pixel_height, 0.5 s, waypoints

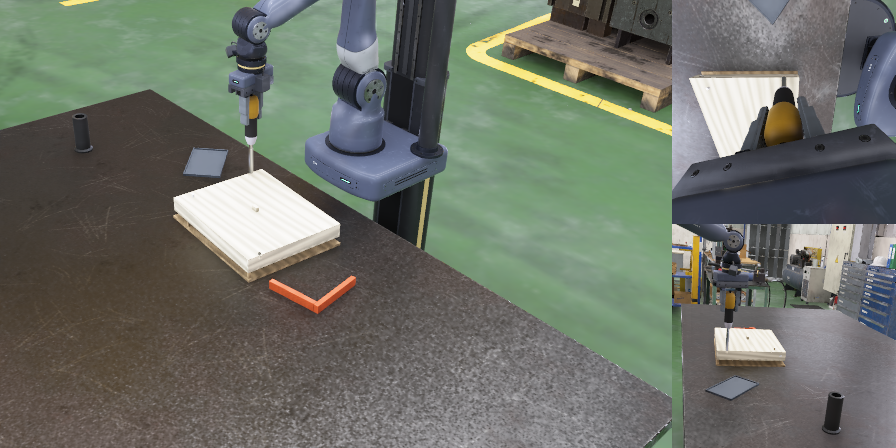R -156 850 1801, 0 100 0, 56 0 83, 36. Base. Camera 1062, 3 54 84, 100 -5 0

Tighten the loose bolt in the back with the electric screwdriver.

R250114215500496500464
